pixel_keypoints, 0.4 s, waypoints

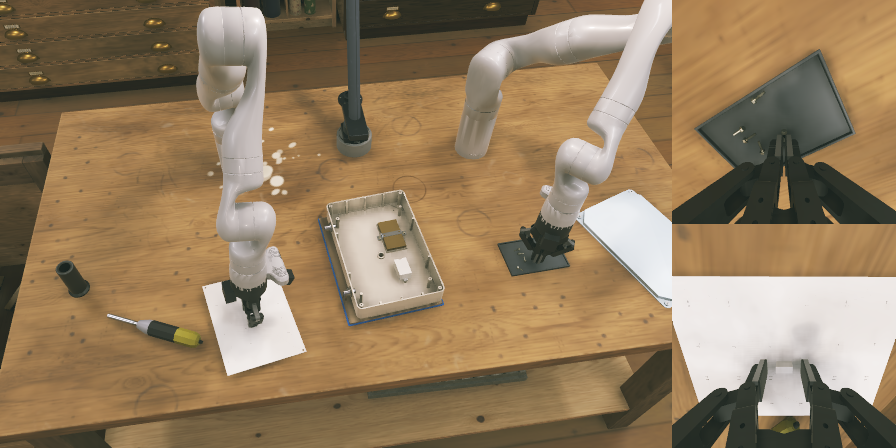R -191 194 1234, -10 64 76, 37 73 -57, 39. L 488 73 1337, -1 64 77, 94 27 -21, 2. Camera 1131, 0 -61 -79

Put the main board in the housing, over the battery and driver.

R412583500412623491415634509 L716496500704545501698543499
